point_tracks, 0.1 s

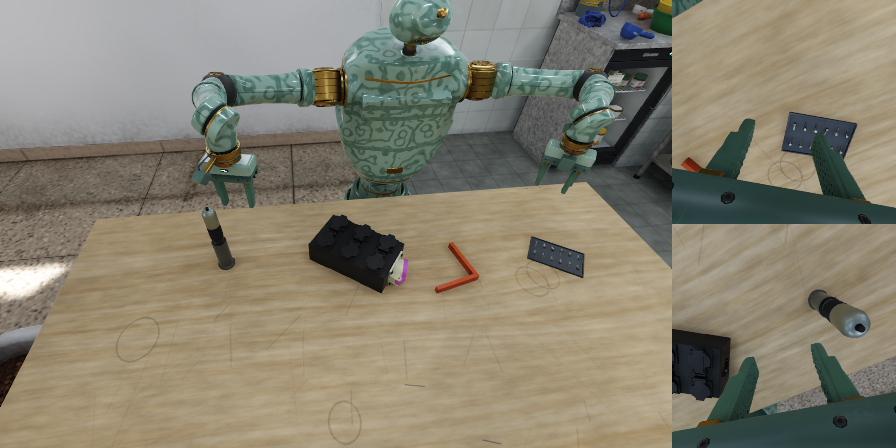R -232 -56 813, 0 69 72, -99 -9 9, 54. L 611 -112 969, 0 70 72, 86 37 -35, 58. Base. Camera 797, 1 -69 -72
0: (225.6, 157.6, 0.726)
1: (252.6, 200.9, 0.809)
2: (222.3, 198.3, 0.816)
10: (571.7, 147.4, 0.883)
11: (565.7, 188.2, 0.956)
12: (535.8, 179.2, 0.983)
base: (0.000, 0.000, 0.000)

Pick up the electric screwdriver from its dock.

0: (202.4, 153.8, 0.722)
1: (231.5, 197.5, 0.807)
2: (200.7, 195.6, 0.810)
10: (571.7, 147.4, 0.883)
11: (565.7, 188.2, 0.956)
12: (535.9, 179.2, 0.983)
